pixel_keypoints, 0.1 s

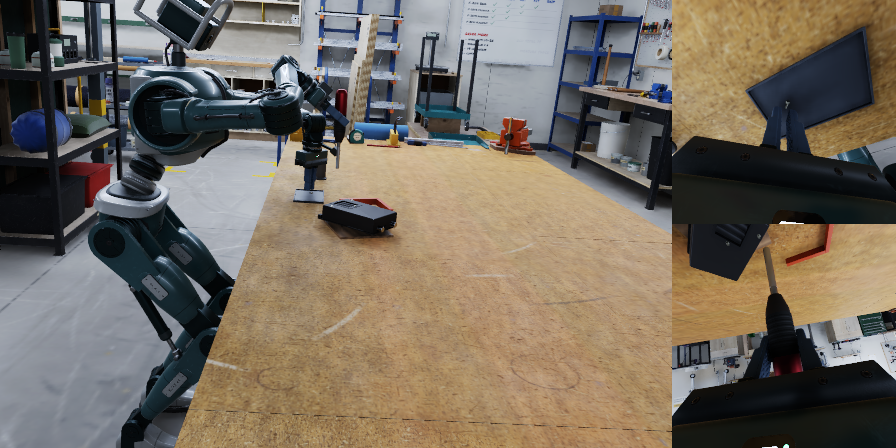R 18 -288 1683, 73 59 34, -19 -30 94, 33. L -89 -127 2011, -9 94 32, -63 19 -75, 9. Base. Camera 511, 6 -95 -30

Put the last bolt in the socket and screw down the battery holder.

R473302500506344509505343491 L475391500469445499476442502 B500500500
